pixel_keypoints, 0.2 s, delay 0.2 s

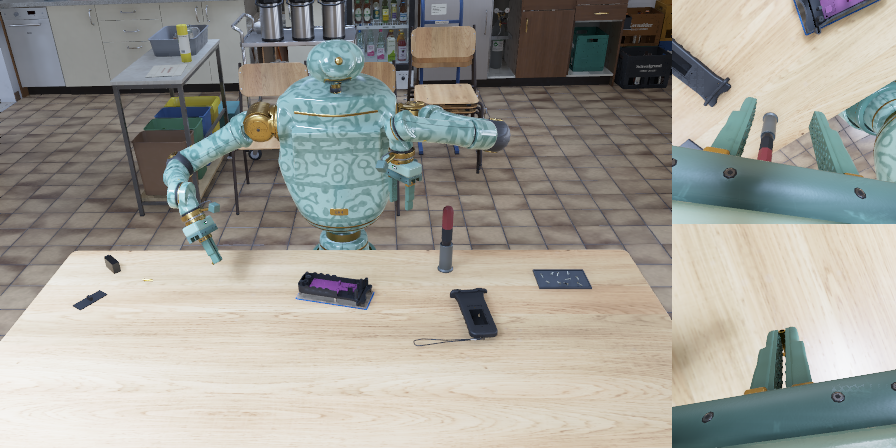R -347 100 1857, 47 88 9, -22 21 -95, 5. L 176 -62 1723, 4 87 48, -58 -37 72, 54. Base. Camera 1078, -4 -87 -48

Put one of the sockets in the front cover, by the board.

R371499497395549484395547489 L535409494535467485536474503 B500500500
